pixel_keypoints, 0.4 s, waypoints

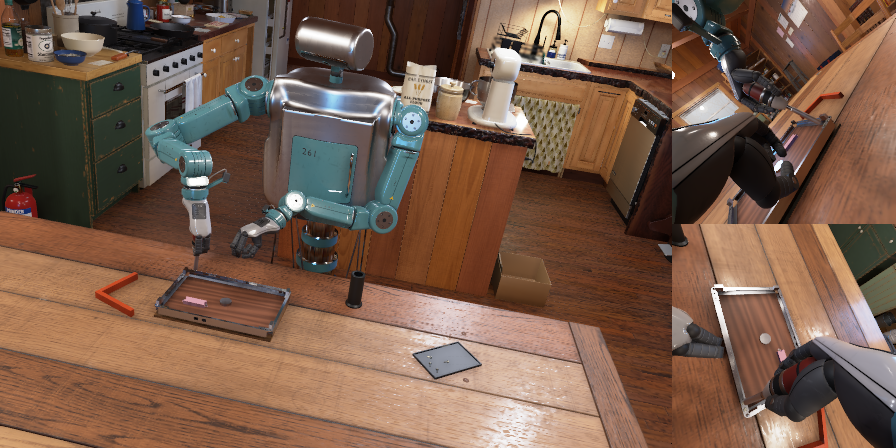R -363 52 1533, -27 62 74, 25 79 -56, 25, tips 16 25 124, 24 66 125, 5 65 124. L -268 100 1631, -38 92 9, 53 14 84, 2, tips 17 -35 107, 18 -60 108, 6 -43 74. Base. Camera 911, 12 -89 -44

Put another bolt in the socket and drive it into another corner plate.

R367483499362520497364533502t502533487i498486496m500487495 L420493500408552502401551498t500500500i500500500m500500500 B500500500
